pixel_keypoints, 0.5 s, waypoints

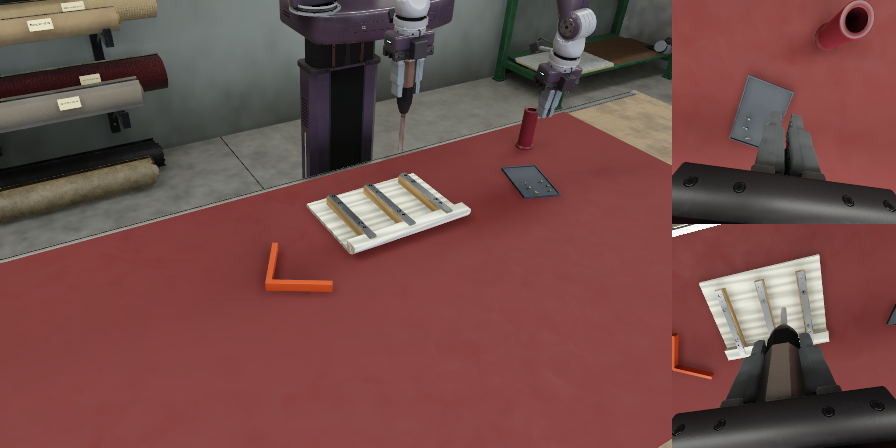R 150 -293 1266, 0 82 58, 89 -27 38, 33. L 522 -283 1466, -8 74 67, 94 -17 30, 8. Base. Camera 1543, 1 -81 -58

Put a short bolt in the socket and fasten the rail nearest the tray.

R572212499565297505572294495 L716302501710371491696365504 B500500500
